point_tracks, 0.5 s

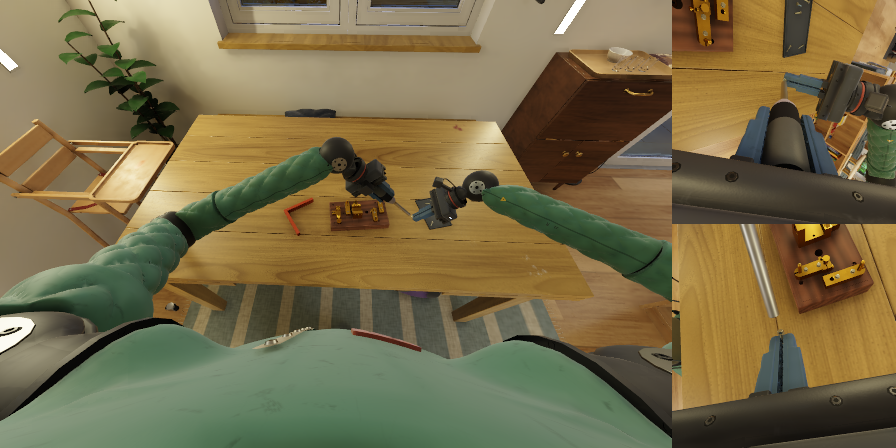R 281 -24 778, -62 40 68, 4 -84 54, 2. L 150 -88 683, 71 40 58, 70 -36 -61, 31. Camera 763, 0 -54 -84
0: (449.1, 199.8, 0.697)
1: (416.3, 218.6, 0.772)
2: (415.4, 213.5, 0.784)
10: (358.6, 173.3, 0.613)
11: (391.3, 190.4, 0.667)
12: (377.3, 197.7, 0.699)

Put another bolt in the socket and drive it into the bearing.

0: (449.2, 199.7, 0.696)
1: (416.3, 218.4, 0.772)
2: (415.4, 213.6, 0.783)
10: (362.6, 175.9, 0.623)
11: (393.1, 193.2, 0.680)
12: (381.8, 198.9, 0.705)
